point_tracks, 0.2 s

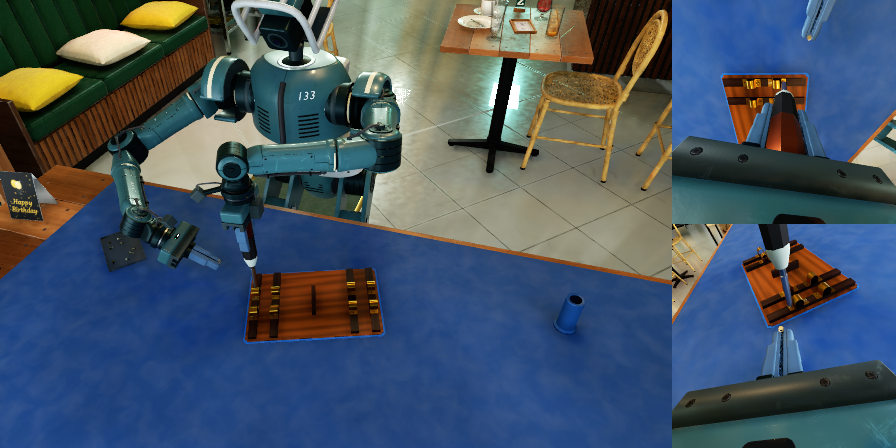R -295 95 1203, 87 48 14, -23 63 -74, 2. L -197 36 1103, 3 77 64, 19 -63 75, 30. Base. Camera 1663, -3 -76 -64
0: (168.8, 238.7, 1.187)
1: (215.6, 259.0, 1.211)
2: (211.9, 265.1, 1.195)
10: (238.3, 196.2, 1.026)
11: (250.2, 232.0, 1.122)
12: (242.9, 246.9, 1.084)
base: (0.000, 0.000, 0.000)

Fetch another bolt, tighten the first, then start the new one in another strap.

0: (168.8, 238.6, 1.187)
1: (215.5, 259.2, 1.211)
2: (212.1, 264.8, 1.196)
10: (238.4, 196.2, 1.026)
11: (248.0, 236.4, 1.110)
12: (245.1, 242.3, 1.095)
